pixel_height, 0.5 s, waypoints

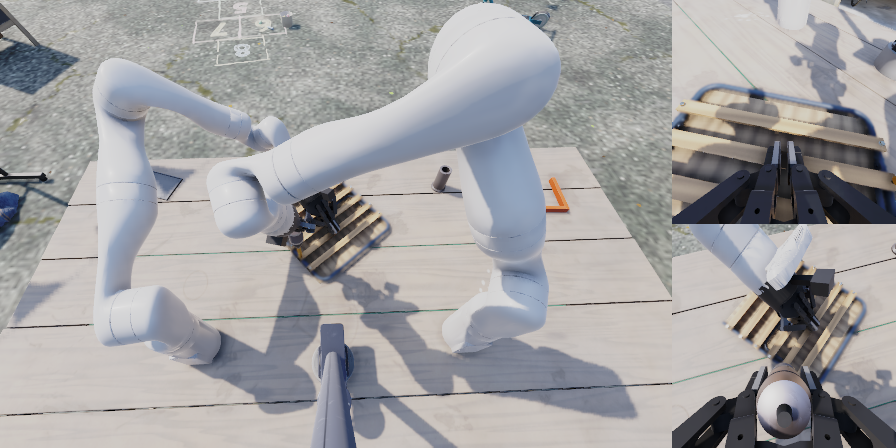R -101 607 370, 10 90 42, 97 0 -23, 38. L -12 761 463, 55 67 -50, -62 -8 -78, 7. Camera 811, 0 85 52, 100 0 0

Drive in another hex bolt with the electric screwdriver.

R293225198500500500490 L331224050500500500502
